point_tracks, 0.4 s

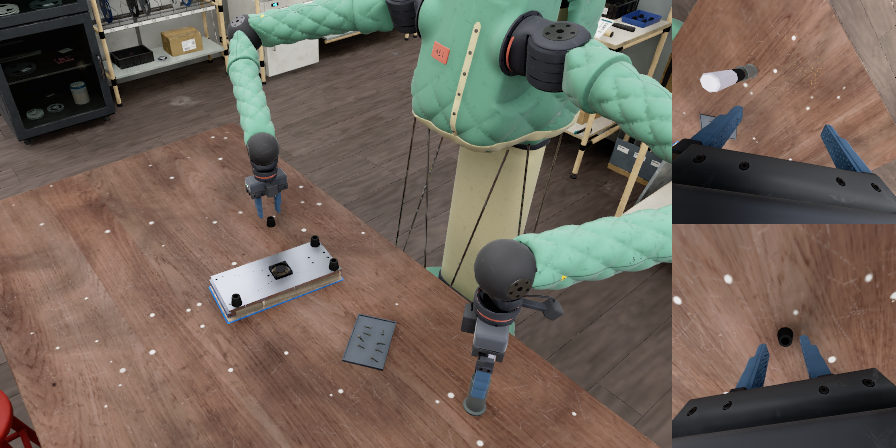R -195 -39 1674, 0 78 62, 88 -30 37, 44. L 242 229 951, 0 79 62, -29 59 -75, 110. Base. Camera 1061, 0 -78 -62
0: (264.7, 175.2, 1.600)
1: (257.9, 212.7, 1.662)
2: (278.1, 206.3, 1.686)
10: (493.8, 311.0, 0.877)
11: (477.2, 392.8, 0.902)
12: (485.0, 332.2, 1.000)
base: (0.000, 0.000, 0.000)

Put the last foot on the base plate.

0: (265.0, 175.9, 1.601)
1: (258.1, 213.4, 1.663)
2: (278.3, 207.0, 1.687)
10: (493.8, 310.8, 0.877)
11: (477.3, 392.8, 0.902)
12: (485.0, 332.1, 1.000)
